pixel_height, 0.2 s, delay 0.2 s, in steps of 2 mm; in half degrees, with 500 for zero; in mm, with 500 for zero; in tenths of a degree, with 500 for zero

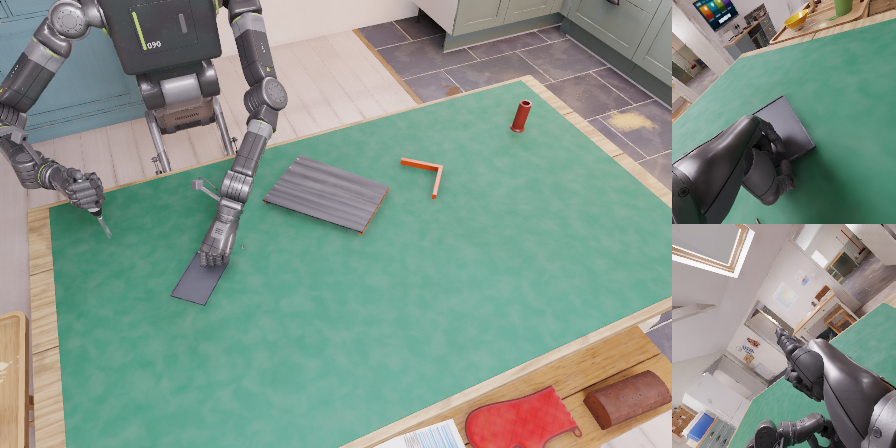R -488 756 774, 97 -5 22, 21 -9 -97, 0, tips 65 95 80, 22 38 69, 5 37 70, -11 34 67, -28 42 72. L -322 1066 780, -16 99 5, 32 0 95, 4, tips 17 -33 107, 18 -60 108, 7 -44 71, -10 -40 65, -21 -39 59. Base. Camera 1826, 0 76 65, 100 -1 0

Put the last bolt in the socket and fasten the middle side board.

R110175535500500501500t500500500i500502495m500503494r500502495l500501498 L213258380500500500499t500499500i500500500m500500503r500500502l500500500 B500500500
